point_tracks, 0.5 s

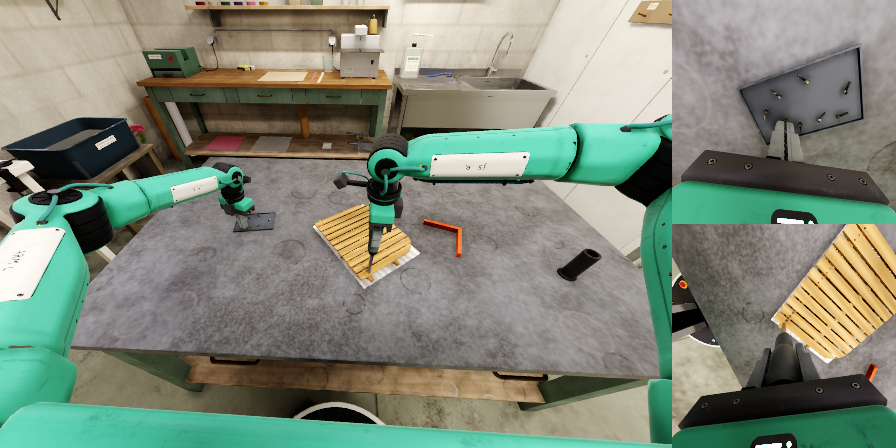R 98 30 555, 1 72 69, 12 -69 71, 34. L -347 2 842, -2 75 66, 92 27 -29, 2. Base. Camera 600, 0 -72 -69
0: (381.2, 196.2, 0.472)
1: (374.6, 243.4, 0.535)
2: (374.5, 227.4, 0.574)
10: (233.8, 197.2, 0.763)
11: (245.0, 224.5, 0.839)
12: (240.4, 222.9, 0.845)
base: (0.000, 0.000, 0.000)

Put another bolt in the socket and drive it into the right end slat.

0: (381.3, 197.1, 0.473)
1: (374.7, 242.5, 0.540)
2: (374.6, 229.4, 0.572)
10: (234.0, 197.8, 0.765)
11: (244.9, 224.9, 0.841)
12: (240.7, 223.5, 0.847)
